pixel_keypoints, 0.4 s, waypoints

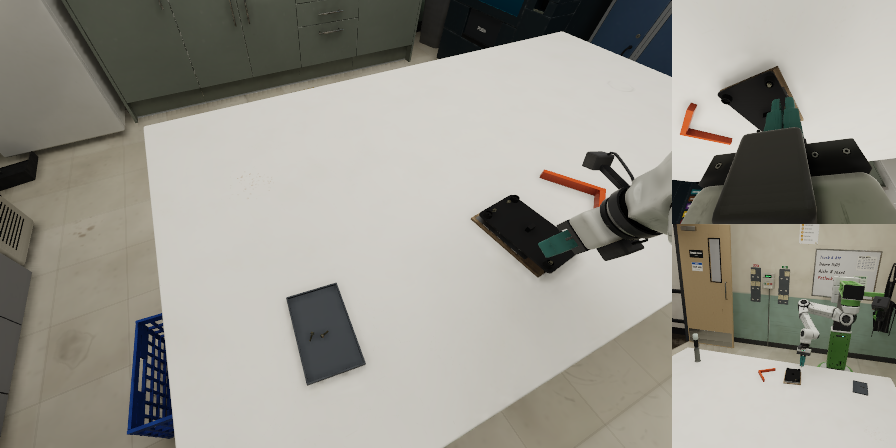R 375 39 514, -9 38 92, -94 26 -20, 6. Base. Head -25 52. Camera 508, 0 -62 -79

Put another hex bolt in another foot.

R829505535756526536746528541 B500500500 E500500
